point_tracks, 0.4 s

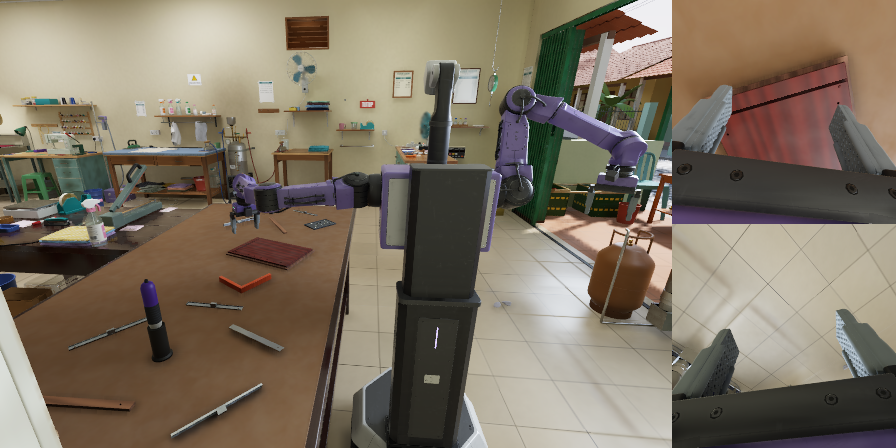R 875 -36 1050, 0 94 33, -77 -21 60, 94. L -405 17 1456, -11 88 47, 81 -20 55, 94. Base. Camera 581, 0 -95 -33
0: (617.1, 175.0, 1.010)
1: (629.7, 215.4, 1.016)
2: (584.7, 208.7, 1.084)
10: (243.8, 202.5, 1.400)
11: (256.5, 224.3, 1.487)
12: (231.9, 229.5, 1.425)
base: (0.000, 0.000, 0.000)

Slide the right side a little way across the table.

0: (617.1, 175.0, 1.011)
1: (629.8, 215.4, 1.016)
2: (584.8, 208.7, 1.085)
10: (239.5, 211.9, 1.435)
11: (246.1, 231.6, 1.533)
12: (228.0, 239.6, 1.438)
base: (0.000, 0.000, -0.001)
